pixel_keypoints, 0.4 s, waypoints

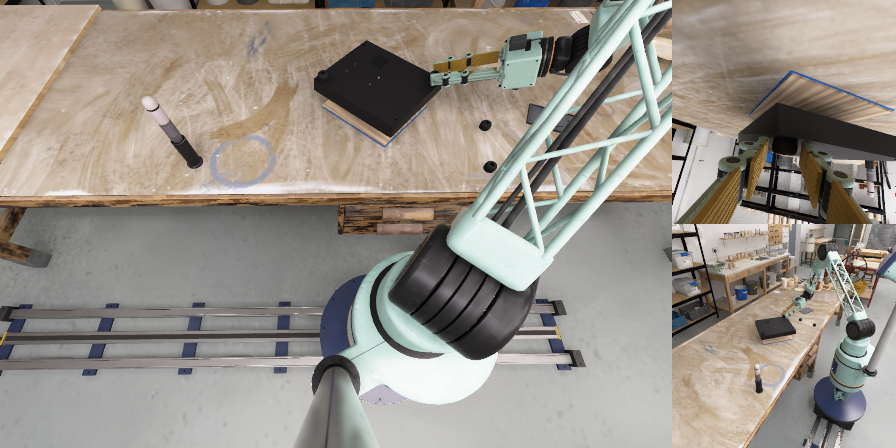R 318 -458 794, -87 -12 47, -34 85 -40, 45. Base. Head -26 65. Camera 653, 0 -42 -91

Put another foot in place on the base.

R651257484607258486603279486
